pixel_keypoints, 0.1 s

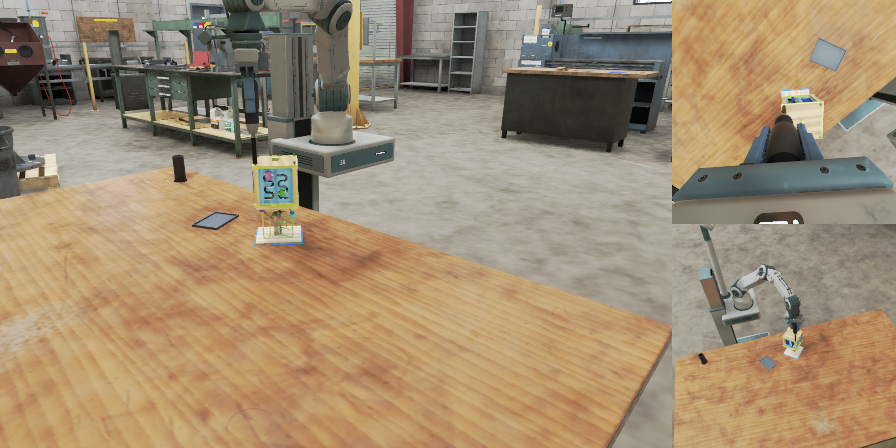R -190 -264 1099, 1 94 35, -11 -34 93, 37. Base. Camera 1231, 0 -94 -35

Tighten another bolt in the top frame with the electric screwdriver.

R411242501414328506415324497 B500500500
